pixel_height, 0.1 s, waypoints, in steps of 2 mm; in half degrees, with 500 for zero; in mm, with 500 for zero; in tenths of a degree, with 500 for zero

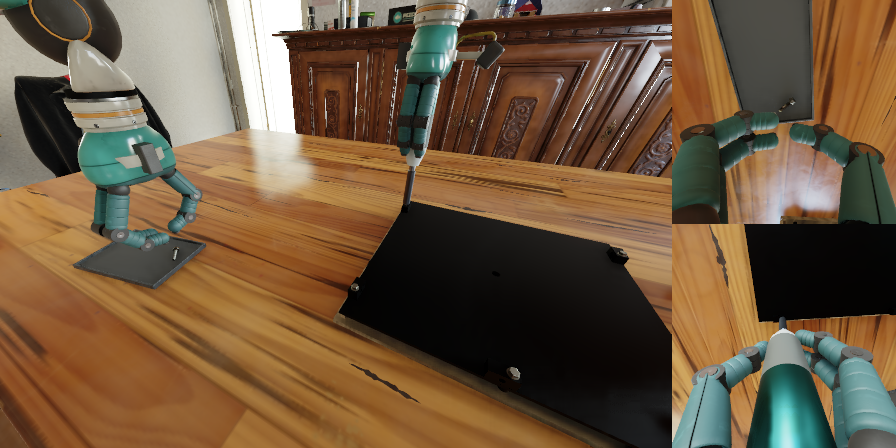R 129 101 395, -1 100 -2, -48 -2 -88, 23, tips 0 -22 145, 12 19 146, -12 18 146. L -238 199 275, 0 100 0, 43 0 90, 10, tips 0 14 130, 12 -13 130, -12 -13 130. Base. Camera 1003, 0 54 84, 100 0 0

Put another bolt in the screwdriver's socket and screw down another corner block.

R414146448500500500485t500524489i500480492m500484494 L167235402500500500501t500500500i500499500m500498500 B500500500
